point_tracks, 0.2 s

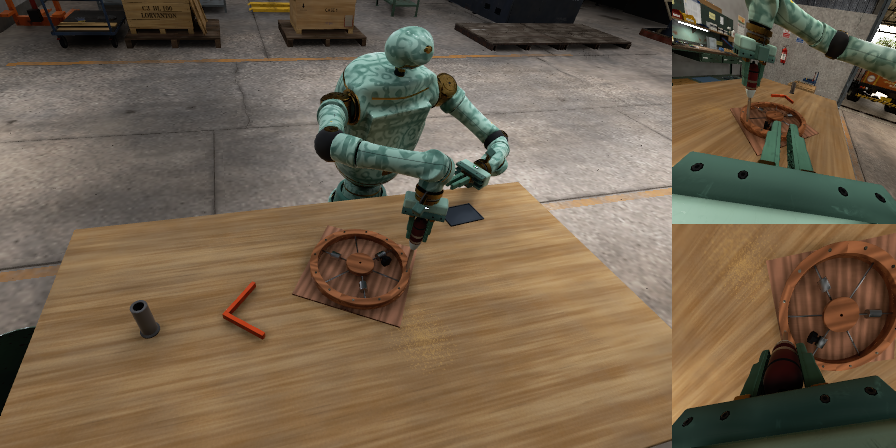R 224 31 1010, -9 81 59, -96 -21 15, 35. L 377 -130 1188, -83 40 -39, -56 -58 59, 10. Base. Camera 1631, 6 -74 -66
0: (426.0, 197.6, 0.940)
1: (425.8, 236.4, 1.006)
2: (406.1, 232.1, 1.014)
10: (475.7, 170.7, 1.236)
11: (447.3, 180.8, 1.197)
12: (454.2, 185.6, 1.180)
base: (0.000, 0.000, 0.000)

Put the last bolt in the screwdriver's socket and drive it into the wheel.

0: (425.7, 199.1, 0.941)
1: (423.7, 237.4, 1.007)
2: (407.6, 233.9, 1.014)
10: (475.6, 170.6, 1.236)
11: (447.2, 180.7, 1.198)
12: (454.1, 185.5, 1.180)
